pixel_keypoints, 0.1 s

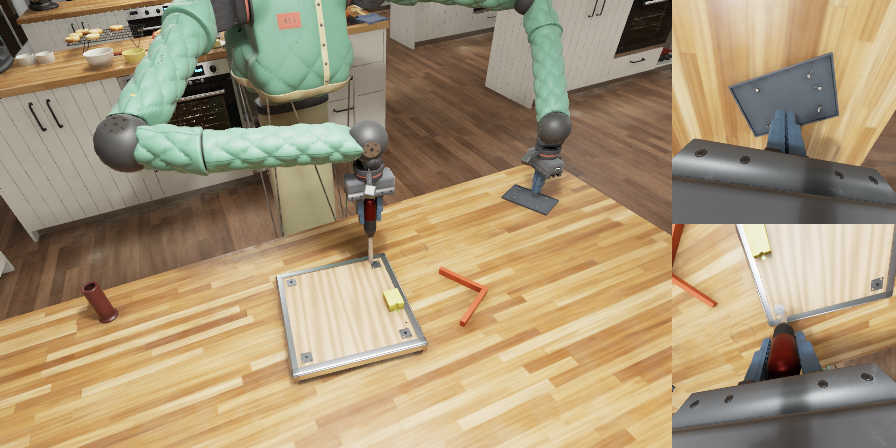R 83 -18 1010, 7 78 63, -98 18 -11, 32. L 637 -113 1300, 7 77 63, -26 -60 76, 2. Base. Camera 821, -7 -77 -63

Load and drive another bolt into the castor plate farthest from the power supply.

R531428503537489502528491505 L707396500697444497699447503 B500500500
